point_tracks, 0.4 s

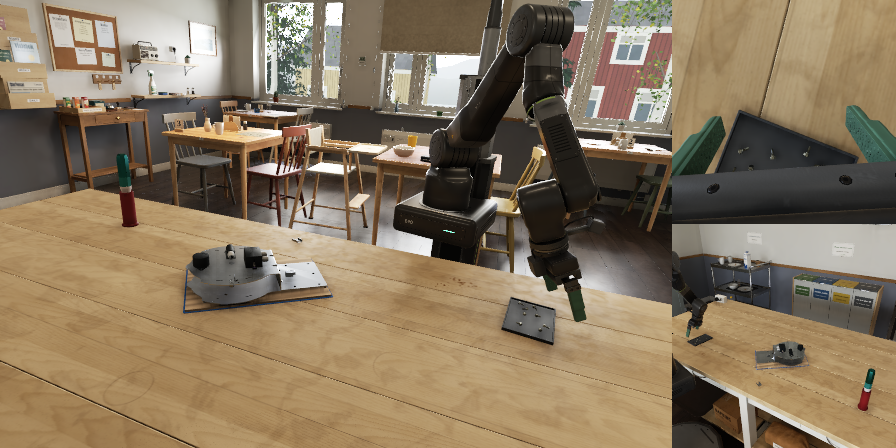R 474 156 841, 38 88 29, -5 34 -94, 110. Base. Camera 1227, 5 -94 -34
0: (550.2, 248.5, 0.805)
1: (549.4, 283.1, 0.901)
2: (579.5, 315.2, 0.780)
base: (0.000, 0.000, 0.000)

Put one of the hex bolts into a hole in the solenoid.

0: (545.1, 249.5, 0.808)
1: (551.4, 287.5, 0.885)
2: (571.9, 309.5, 0.801)
